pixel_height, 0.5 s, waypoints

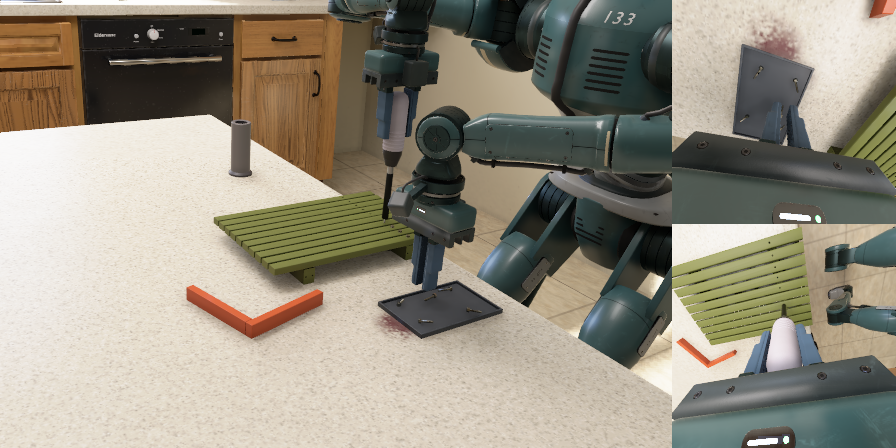R 113 296 1083, 0 100 -1, 84 1 55, 33. L 155 448 878, 0 100 0, -61 0 80, 10. Base. Camera 490, 3 39 92, 100 -7 0

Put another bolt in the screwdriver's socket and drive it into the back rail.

R394128195500500500467 L424277042
